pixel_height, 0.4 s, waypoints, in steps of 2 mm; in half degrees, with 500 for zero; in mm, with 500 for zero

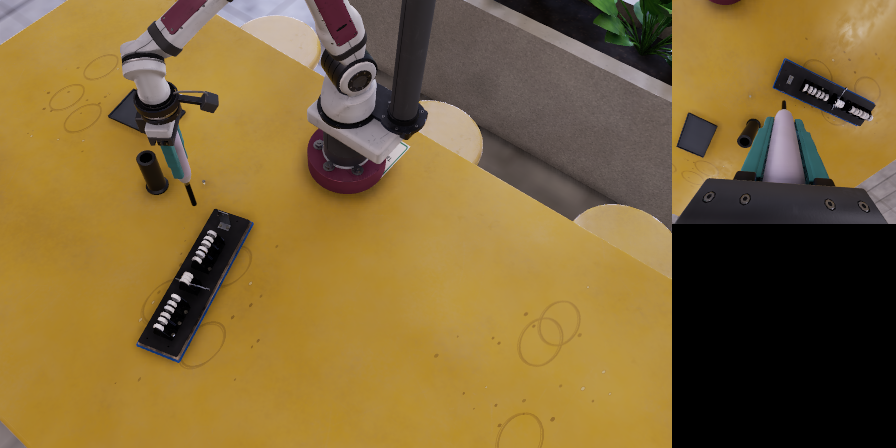R -276 910 678, 1 100 -2, -4 -2 -100, 29. Camera 1875, 0 85 52, 100 0 0

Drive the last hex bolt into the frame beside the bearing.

R180136468502502501471
